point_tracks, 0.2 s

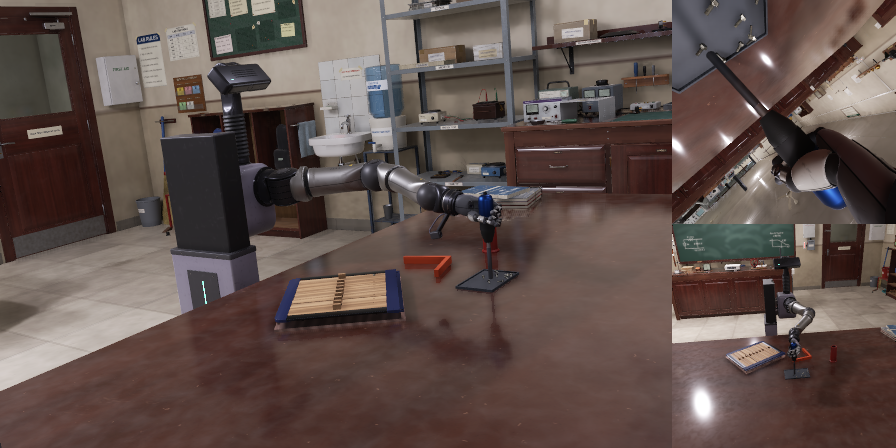R 355 -5 1631, 13 33 -94, 99 -5 12, 0, tips 13 41 102, 18 48 103, 3 36 103, -10 40 100. Base. Camera 526, -11 -97 -20
0: (474.1, 205.1, 1.743)
1: (486.5, 221.3, 1.630)
2: (495.0, 220.8, 1.632)
3: (0.013, 0.041, 0.102)
4: (0.018, 0.048, 0.103)
5: (0.003, 0.036, 0.103)
6: (-0.010, 0.040, 0.100)
base: (0.000, 0.000, 0.000)

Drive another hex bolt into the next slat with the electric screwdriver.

0: (470.3, 202.9, 1.749)
1: (482.4, 219.0, 1.636)
2: (490.8, 218.5, 1.638)
3: (0.014, 0.049, 0.099)
4: (0.017, 0.042, 0.101)
5: (0.004, 0.034, 0.102)
6: (-0.009, 0.040, 0.100)
